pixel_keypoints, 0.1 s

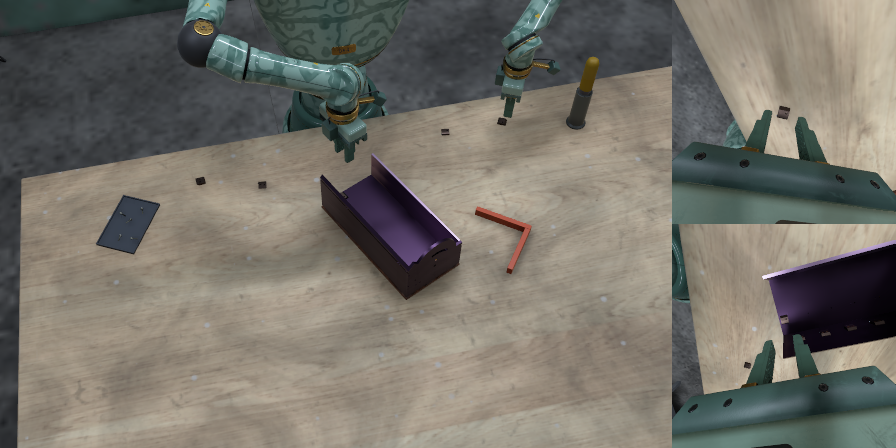R 18 -160 1897, 4 58 81, 59 65 -49, 27. L 429 -290 2115, 3 58 81, -28 78 -55, 34. Base. Camera 1621, -3 -58 -81

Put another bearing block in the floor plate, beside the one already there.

R506335500501381500513400500 L678271501670337499673311502
